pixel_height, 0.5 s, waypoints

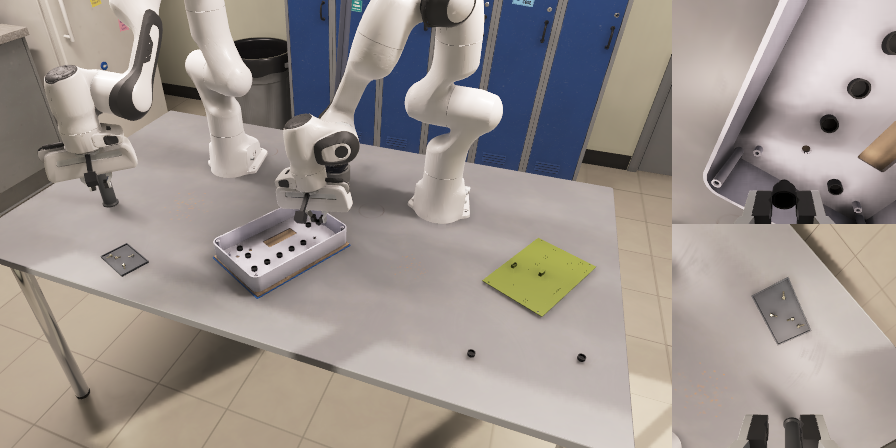R -590 660 1066, 1 100 0, -93 1 -37, 21. L -54 791 1102, 14 99 -2, -94 14 31, 16. Camera 880, 0 59 81, 100 1 0

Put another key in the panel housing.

R098183220500500501500 L313228043501500500485
